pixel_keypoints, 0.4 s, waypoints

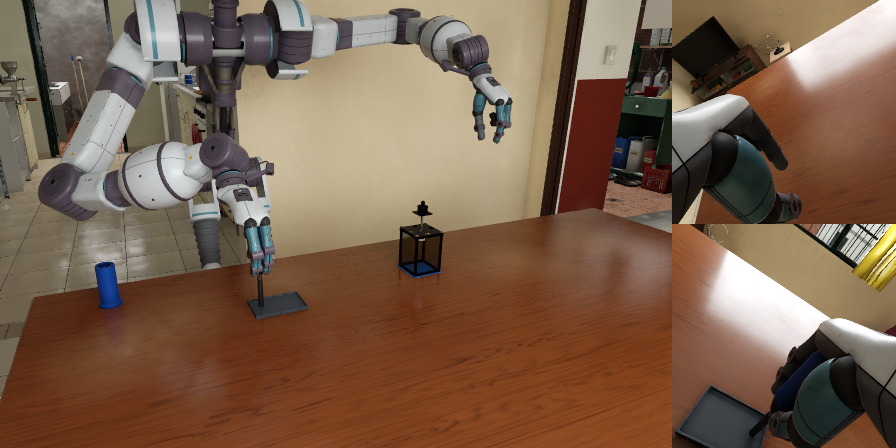R -161 83 1033, 8 98 19, 38 15 -91, 17, tips 21 37 153, 33 75 154, 9 74 155. L 435 -252 1417, 0 95 33, -55 -27 79, 19, tips 21 -31 153, 23 -85 155, 8 -54 93. Base. Camera 522, 0 -94 -33

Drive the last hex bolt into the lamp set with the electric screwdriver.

R411474496418558491423561507t504521493i498485495m500494498 L655301499647365497656367502t500500500i500500500m500500499 B500500500
